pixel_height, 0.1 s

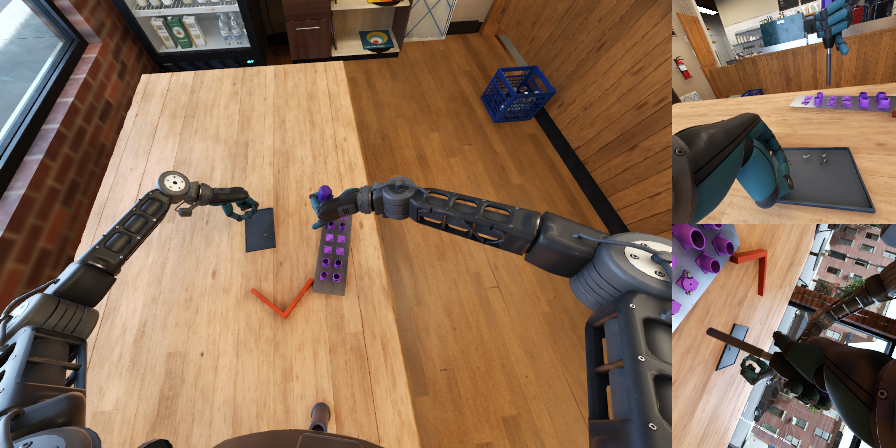R -62 514 314, -67 30 68, -70 4 -71, 0, tips 66 95 79, 21 30 72, 5 27 65, -12 29 63. L -277 671 331, 31 91 -27, -82 11 -57, 0, tips 18 -39 106, 19 -51 108, 6 -45 64, -10 -43 57. Base. Head 7 66. Camera 709, 0 91 41, 100 0 0

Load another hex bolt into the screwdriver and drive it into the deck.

R307194203502500504500t498501501i500500495m500503496r500503495 L250218043488486483500t500496498i501505497m500500500r500500500 B500500500
